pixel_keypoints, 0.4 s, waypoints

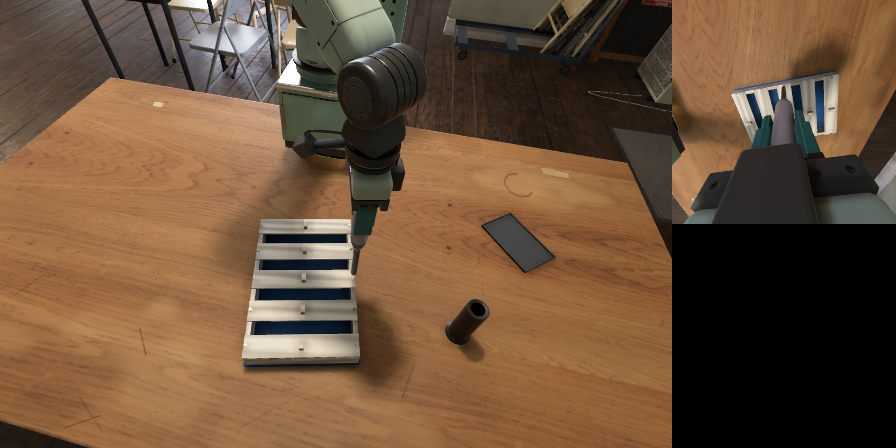R 41 -9 537, -4 62 78, 3 79 -62, 30. Camera 651, 4 -61 -79

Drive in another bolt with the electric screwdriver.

R534404498524483482525497517
